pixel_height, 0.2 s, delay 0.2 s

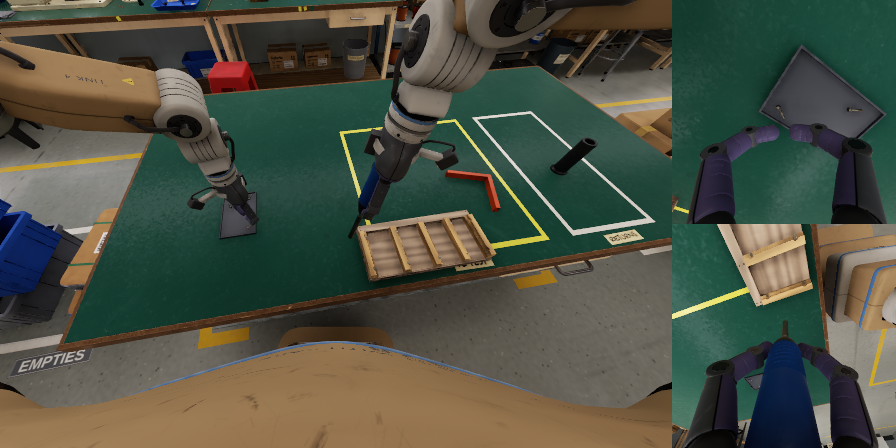R 58 322 254, -21 98 -3, -17 -7 -98, 24, tips 0 -20 146, 0 21 147. L -234 488 334, 0 100 0, -73 0 68, 10, tips 0 13 130, 0 -13 131. Base. Head 0 57. Camera 525, 0 84 54, 100 0 0

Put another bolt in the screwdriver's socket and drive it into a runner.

R339210194501500498485t500527487i500461478 L246216037500500500501t500499500i500501500
